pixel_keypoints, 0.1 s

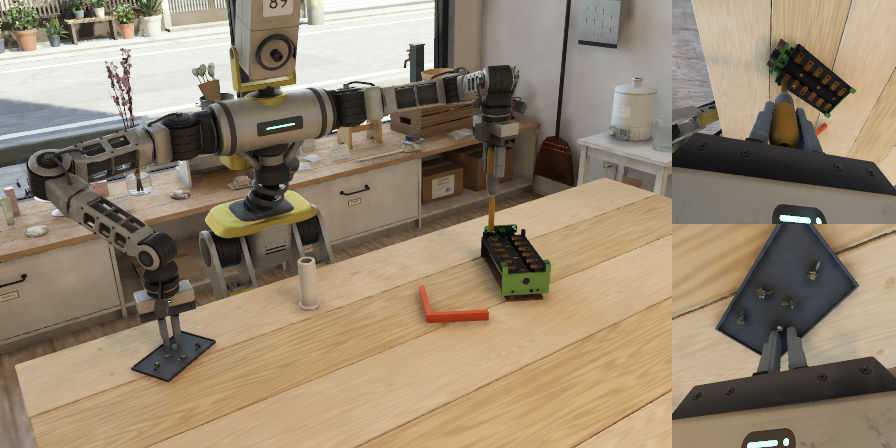R -340 242 1360, 3 90 43, -90 21 -37, 11. L 367 -127 1532, 5 92 39, 39 34 -85, 29. Base. Camera 760, -5 -92 -40

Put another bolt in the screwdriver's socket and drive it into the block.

R328598500343669500329675500 L657342500660421503650414497 B500500500
